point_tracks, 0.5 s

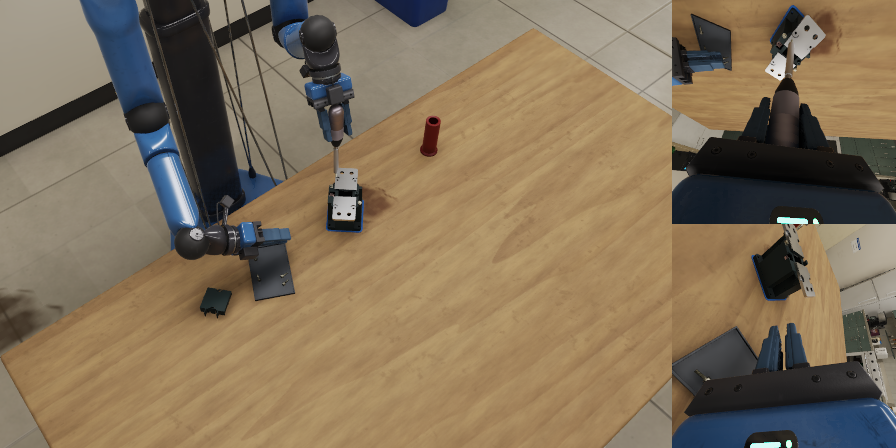R -124 28 1544, 84 -5 54, 49 -35 -80, 11. L 3 -208 1488, 19 87 46, 92 -33 24, 39. Base. Camera 1359, -1 -58 -81
0: (234.9, 238.4, 1.479)
1: (279.2, 237.2, 1.557)
2: (284.8, 232.8, 1.532)
10: (326.3, 79.8, 1.432)
11: (348.3, 127.4, 1.495)
12: (324.6, 134.9, 1.481)
base: (0.000, 0.000, 0.000)

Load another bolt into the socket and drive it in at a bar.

0: (233.9, 234.4, 1.469)
1: (274.0, 240.7, 1.557)
2: (278.7, 229.8, 1.545)
10: (327.3, 84.2, 1.448)
11: (341.7, 133.4, 1.507)
12: (333.3, 136.1, 1.502)
